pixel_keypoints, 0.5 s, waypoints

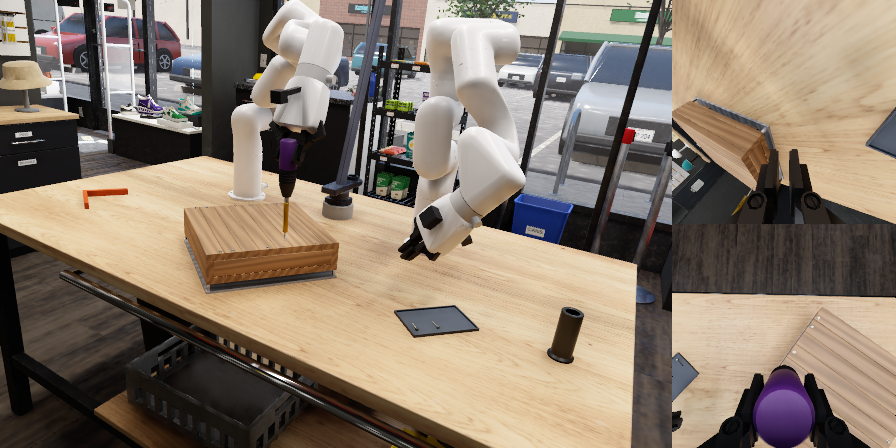R -95 -151 1024, -28 96 -6, -87 -23 44, 36. L 164 55 1075, -61 57 55, 20 78 -59, 9. Camera 522, 9 -94 -34

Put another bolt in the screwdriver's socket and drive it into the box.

R470309500458391507450388492 L615495468582563461583549474
